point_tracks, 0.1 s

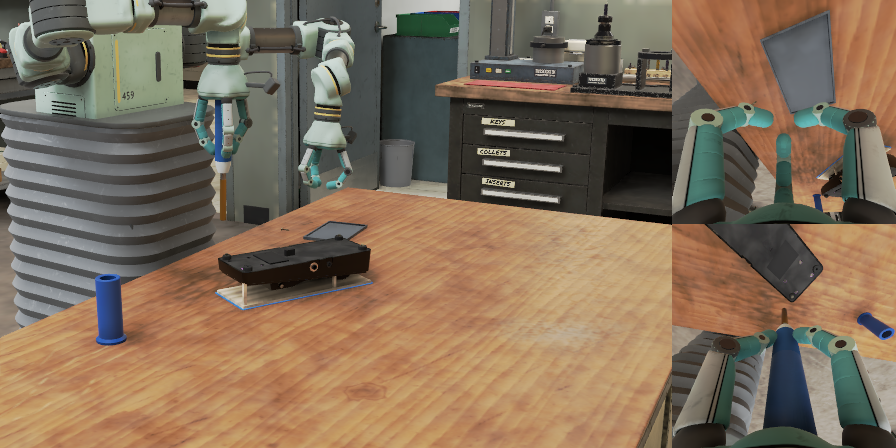R -199 -136 1716, -2 96 26, -72 17 -68, 23, tips 0 -17 146, 18 10 146, -17 10 146. L -35 -81 2149, -10 98 15, 98 13 -17, 26, tips 0 21 133, 19 -11 132, -18 -11 133. Base. Camera 576, 0 -97 -26
0: (222.6, 79.0, 1.684)
1: (232.5, 145.4, 1.730)
2: (213.4, 148.1, 1.701)
3: (0.000, -0.017, 0.146)
4: (0.018, 0.010, 0.146)
5: (-0.017, 0.010, 0.146)
10: (324.7, 133.1, 2.130)
11: (329.5, 188.1, 2.145)
12: (309.2, 185.6, 2.153)
13: (0.000, 0.021, 0.133)
14: (0.019, -0.011, 0.132)
15: (-0.018, -0.011, 0.133)
base: (0.000, 0.000, 0.000)

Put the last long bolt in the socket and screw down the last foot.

0: (217.3, 74.9, 1.690)
1: (224.5, 141.8, 1.730)
2: (212.2, 143.5, 1.711)
3: (0.000, 0.007, 0.132)
4: (-0.015, -0.008, 0.121)
5: (0.015, -0.008, 0.122)
10: (320.9, 131.0, 2.135)
11: (326.3, 185.8, 2.149)
12: (306.2, 183.6, 2.157)
base: (-0.039, -0.001, 0.046)
